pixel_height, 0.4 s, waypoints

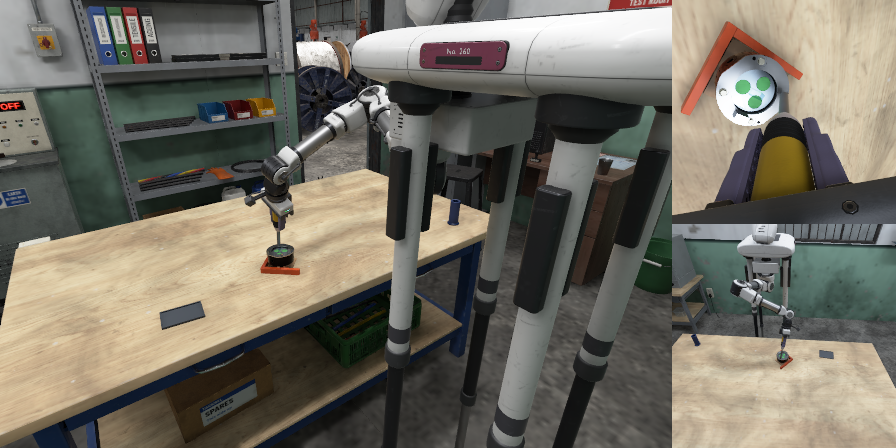R -201 512 1125, -11 91 41, -63 -38 68, 33. Base. Camera 678, -1 42 91, 100 2 0

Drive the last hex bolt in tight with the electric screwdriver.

R277219177500500500467 B500500500
